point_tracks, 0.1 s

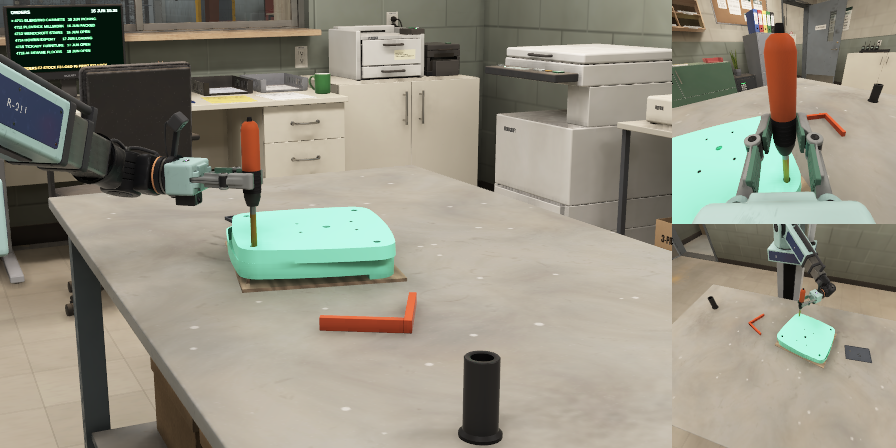R -141 -73 1585, 96 5 -28, -28 23 -93, 30. Base. Camera 473, -1 -97 -23
0: (180.5, 175.1, 1.619)
1: (253.7, 175.0, 1.608)
2: (242.4, 180.7, 1.562)
base: (0.000, 0.000, 0.000)

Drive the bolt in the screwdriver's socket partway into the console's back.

0: (180.0, 177.1, 1.618)
1: (252.1, 177.4, 1.603)
2: (243.0, 182.1, 1.566)
